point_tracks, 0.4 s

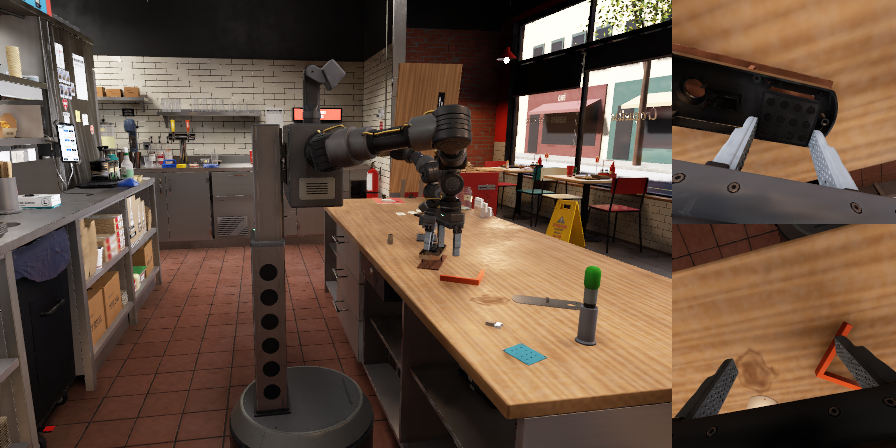R 359 76 1482, 1 98 20, -17 -19 97, 110. L 360 84 1806, -10 98 17, -36 12 -92, 59. Base. Camera 1272, 0 -98 -19
0: (448.8, 209.8, 1.458)
1: (455.7, 251.9, 1.419)
2: (439.4, 242.0, 1.545)
10: (431.2, 214.3, 1.786)
11: (425.3, 246.3, 1.770)
12: (429.0, 242.9, 1.843)
base: (0.000, 0.000, 0.000)

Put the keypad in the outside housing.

0: (448.8, 209.7, 1.458)
1: (455.8, 251.9, 1.419)
2: (439.5, 242.0, 1.544)
10: (431.3, 214.6, 1.786)
11: (425.7, 246.4, 1.774)
12: (428.8, 243.5, 1.838)
